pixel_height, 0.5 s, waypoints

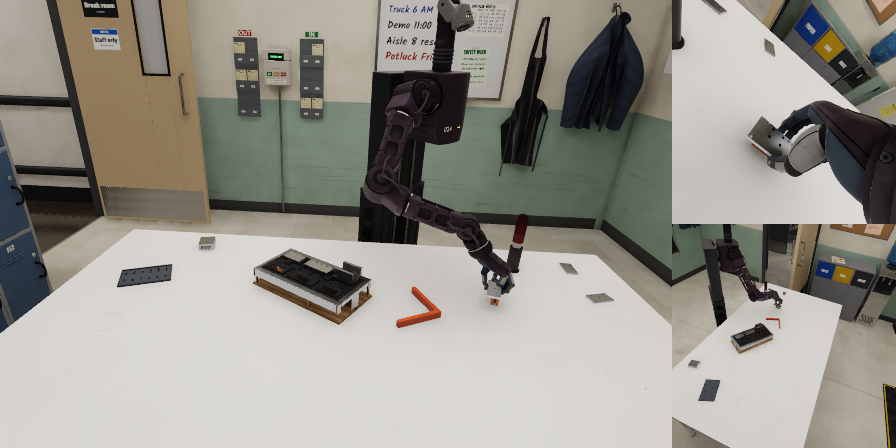R 463 621 978, 1 100 -1, 93 -1 -37, 30, tips 13 20 104, 20 62 105, 5 62 105, -9 36 47, -18 35 43. Base. Camera 671, 1 41 91, 100 -2 0

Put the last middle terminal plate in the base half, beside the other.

R494282065500500500485t503531488i498483496m499485495r500500500l501499500 B500500500
